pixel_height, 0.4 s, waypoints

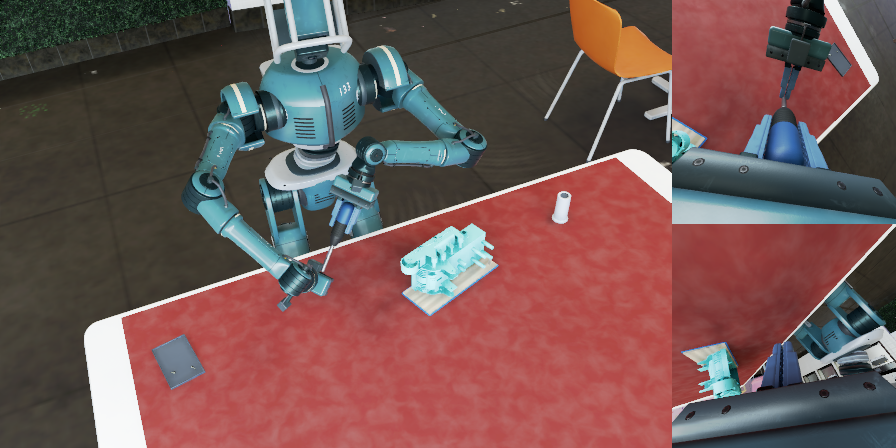R -137 1302 1227, 20 70 69, -86 -22 46, 2. L -71 1185 1294, -41 82 -39, -87 -22 45, 35. Base. Camera 1454, -5 67 74, 100 7 0

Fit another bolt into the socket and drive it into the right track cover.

R319275154502497502498 L340224270500500500490 B500500500
